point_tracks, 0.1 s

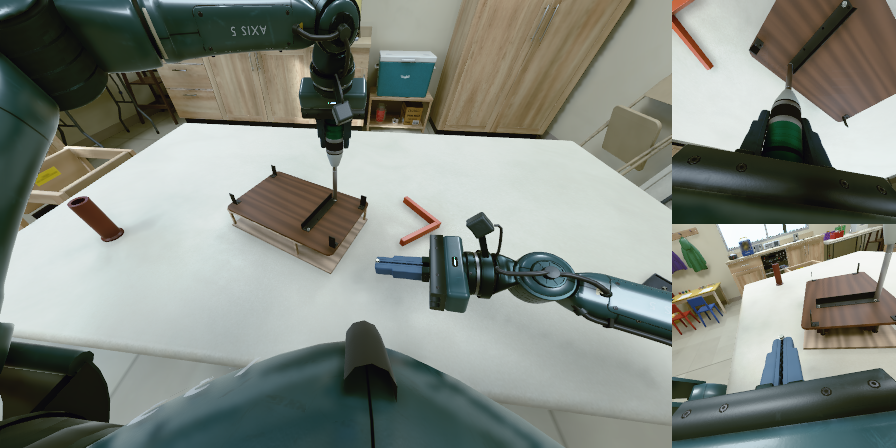R 80 71 381, -93 -2 36, 27 -68 68, 2. L -2 -177 477, 2 42 91, -100 -4 4, 37. Base. Head 6 45. Camera 436, 0 -71 -71
0: (462.3, 271.3, 0.338)
1: (381.2, 269.9, 0.374)
2: (382.9, 259.6, 0.389)
10: (331.9, 84.5, 0.369)
11: (320.4, 139.6, 0.479)
12: (347.3, 140.2, 0.476)
base: (0.000, 0.000, 0.000)
head: (0.104, 0.784)

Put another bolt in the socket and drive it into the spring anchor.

0: (462.1, 271.4, 0.338)
1: (381.1, 269.6, 0.374)
2: (382.7, 259.9, 0.388)
10: (335.1, 82.9, 0.368)
11: (330.9, 138.7, 0.477)
12: (340.5, 138.8, 0.476)
head: (0.107, 0.787)
